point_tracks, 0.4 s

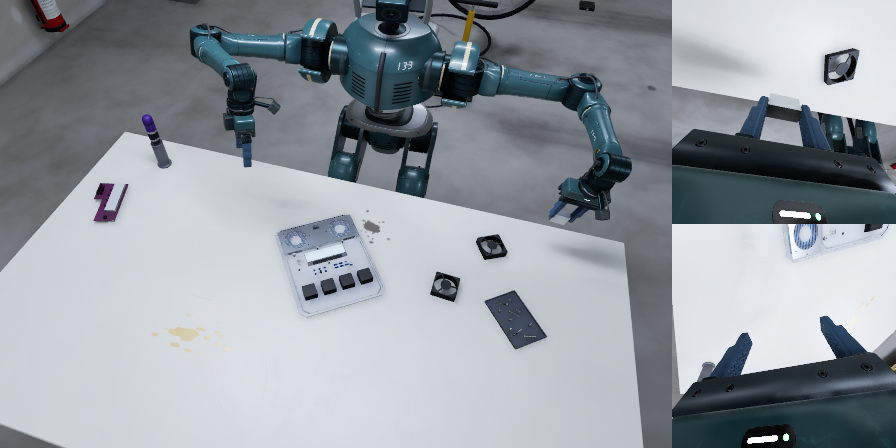R -249 -192 1260, -7 78 62, 33 60 -72, 94. L 616 -25 1270, -15 51 85, -96 -27 0, 42. Base. Camera 1136, 0 -62 -78
0: (240.3, 110.3, 1.186)
1: (238.8, 141.7, 1.301)
2: (246.9, 162.6, 1.219)
10: (588.8, 188.3, 1.168)
11: (551.1, 210.6, 1.270)
12: (573.0, 216.8, 1.270)
base: (0.000, 0.000, 0.000)

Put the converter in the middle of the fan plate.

0: (240.3, 110.3, 1.186)
1: (238.7, 141.7, 1.301)
2: (246.8, 162.5, 1.219)
10: (557.2, 182.1, 1.143)
11: (520.0, 200.2, 1.248)
12: (535.6, 209.7, 1.247)
